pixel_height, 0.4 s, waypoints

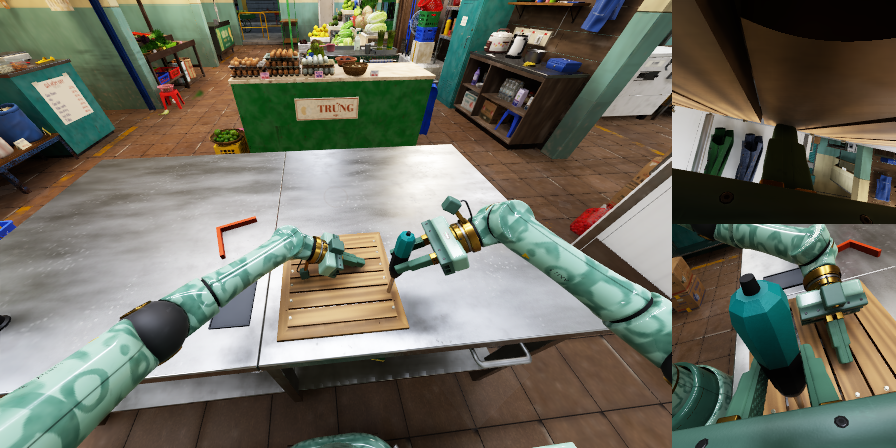R 136 399 288, -87 49 -6, -6 1 100, 32. L 67 523 370, 87 49 8, -9 0 100, 0. Base. Head -6 45. Camera 562, 0 71 71, 100 0 0

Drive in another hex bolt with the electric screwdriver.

R397260158501501499490 L358262036500500501500 B500500500
